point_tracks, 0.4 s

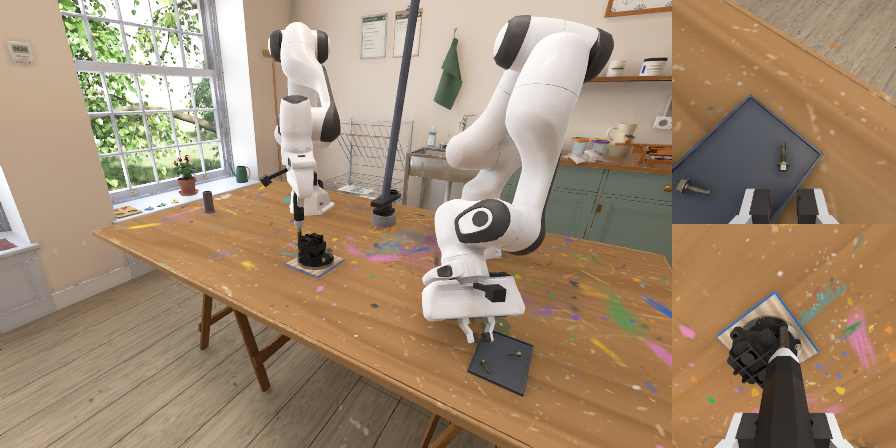R -110 -71 958, -1 93 38, -30 -36 88, 30. L 283 221 638, 6 92 -39, -100 3 -9, 16. Camera 1252, 0 -93 -37
0: (296.5, 158.5, 0.913)
1: (299.7, 201.6, 0.936)
2: (296.4, 196.7, 0.980)
10: (465.2, 275.2, 0.685)
11: (469.9, 335.4, 0.636)
12: (487.3, 334.3, 0.639)

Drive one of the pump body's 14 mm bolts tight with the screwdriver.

0: (296.6, 160.2, 0.914)
1: (298.8, 201.6, 0.951)
2: (297.5, 199.5, 0.969)
